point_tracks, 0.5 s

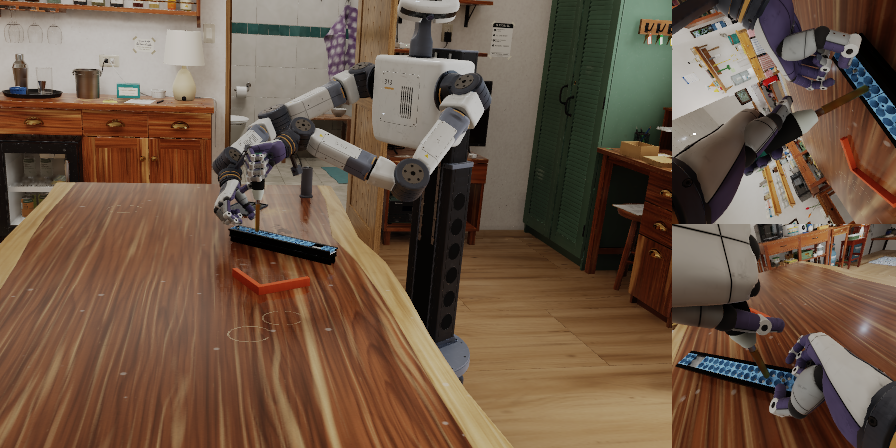R -236 -2 1831, 58 80 -14, -50 22 -84, 21, tips 17 22 106, 17 72 108, 6 43 74, -10 40 66, -22 39 59. L -198 -105 1731, 1 63 -78, 100 -5 -3, 0, tips 66 -96 78, 21 -33 82, 6 -28 69, -11 -26 62, -27 -28 56. Base. Camera 574, 5 -96 -28
0: (221.4, 186.1, 1.848)
1: (251.1, 220.4, 1.849)
2: (241.7, 223.8, 1.814)
3: (0.017, 0.022, 0.106)
4: (0.017, 0.072, 0.108)
5: (0.006, 0.043, 0.074)
6: (-0.010, 0.040, 0.066)
7: (-0.022, 0.039, 0.059)
10: (259.8, 155.0, 1.825)
11: (260.1, 181.0, 1.731)
12: (252.2, 181.4, 1.731)
13: (0.066, -0.096, 0.078)
14: (0.021, -0.033, 0.082)
15: (0.006, -0.028, 0.069)
16: (-0.011, -0.026, 0.062)
17: (-0.027, -0.028, 0.056)
base: (0.000, 0.000, 0.000)

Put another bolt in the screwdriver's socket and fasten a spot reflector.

0: (221.5, 186.1, 1.848)
1: (251.2, 220.4, 1.849)
2: (241.8, 223.7, 1.814)
3: (0.017, 0.021, 0.106)
4: (0.016, 0.072, 0.108)
5: (0.006, 0.044, 0.074)
7: (-0.021, 0.039, 0.059)
10: (258.6, 155.0, 1.823)
11: (258.9, 181.2, 1.729)
12: (251.0, 181.6, 1.730)
13: (0.065, -0.095, 0.080)
14: (0.021, -0.033, 0.078)
15: (0.006, -0.031, 0.062)
16: (-0.011, -0.029, 0.058)
17: (-0.026, -0.029, 0.056)
